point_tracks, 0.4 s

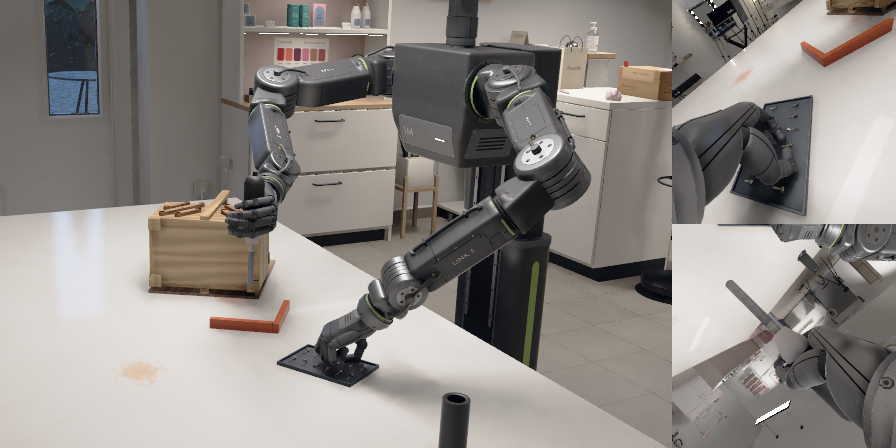R -174 4 1448, -73 25 -64, 67 42 -61, 0, tips 14 42 101, 19 46 103, 4 33 101, -11 40 103, -22 39 90. L 6 241 1497, -4 88 48, 100 3 2, 4, tips 15 -28 91, 15 -51 92, 5 -36 62, -8 -34 55, -18 -33 50. Base. Camera 622, 4 -97 -26
0: (285.7, 208.5, 1.524)
1: (227.0, 222.8, 1.454)
2: (234.2, 227.9, 1.442)
3: (0.014, 0.042, 0.101)
4: (0.019, 0.046, 0.103)
5: (0.004, 0.033, 0.101)
6: (-0.011, 0.040, 0.103)
7: (-0.022, 0.039, 0.090)
10: (341.8, 304.5, 1.440)
11: (345.4, 362.6, 1.498)
12: (331.8, 362.2, 1.497)
13: (0.015, -0.028, 0.091)
14: (0.015, -0.051, 0.092)
15: (0.005, -0.036, 0.062)
16: (-0.008, -0.034, 0.055)
17: (-0.018, -0.033, 0.050)
base: (0.000, 0.000, 0.000)

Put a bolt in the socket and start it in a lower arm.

0: (285.8, 207.9, 1.524)
1: (227.1, 222.5, 1.454)
2: (234.3, 227.6, 1.442)
3: (0.019, 0.054, 0.095)
4: (0.016, 0.028, 0.094)
5: (0.004, 0.034, 0.102)
7: (-0.021, 0.037, 0.089)
10: (342.3, 306.4, 1.441)
11: (345.8, 364.5, 1.498)
12: (332.3, 364.1, 1.498)
14: (0.016, -0.051, 0.091)
15: (0.005, -0.037, 0.063)
17: (-0.017, -0.033, 0.050)
